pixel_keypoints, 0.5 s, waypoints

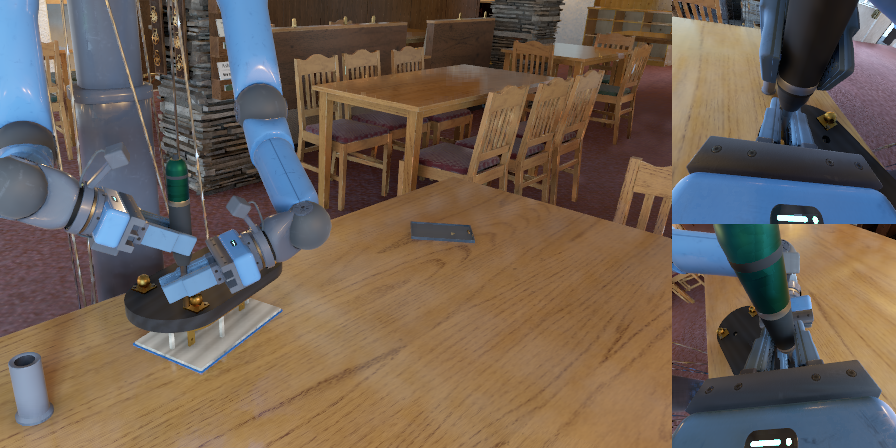R -220 21 866, 77 29 58, 46 38 -80, 30. L -240 93 890, -88 41 -25, -42 -39 82, 14. Base. Camera 573, 3 -92 -38

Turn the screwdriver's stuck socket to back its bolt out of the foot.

R267476507346515492350522519 L410542507335588493338598506 B500500500
